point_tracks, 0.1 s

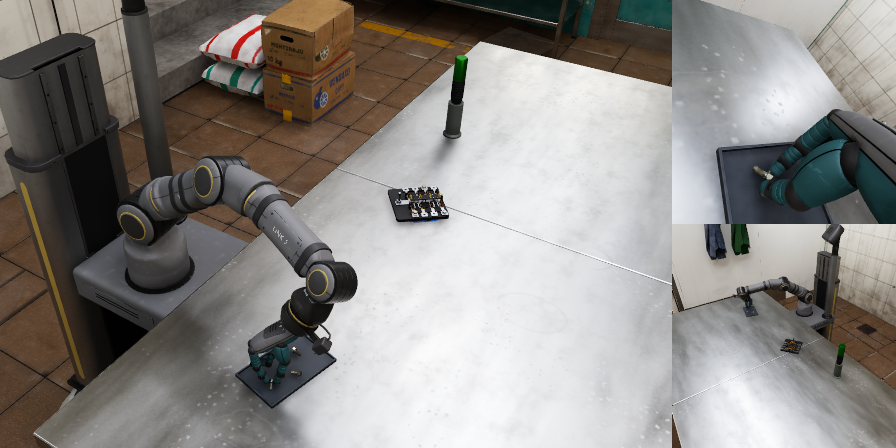R -110 257 1195, 2 86 50, -100 -2 7, 1, tips 13 28 105, 14 46 106, 6 37 60. Base. Camera 949, 1 -79 -61
0: (264.5, 319.2, 1.135)
1: (275.4, 376.5, 1.194)
2: (262.9, 376.1, 1.196)
3: (0.013, 0.028, 0.105)
4: (0.014, 0.046, 0.106)
5: (0.006, 0.037, 0.060)
base: (0.000, 0.000, 0.000)

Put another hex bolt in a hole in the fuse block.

0: (264.4, 315.2, 1.130)
1: (275.0, 373.0, 1.189)
2: (263.1, 372.6, 1.190)
3: (0.013, 0.030, 0.104)
4: (0.014, 0.045, 0.105)
5: (0.006, 0.037, 0.061)
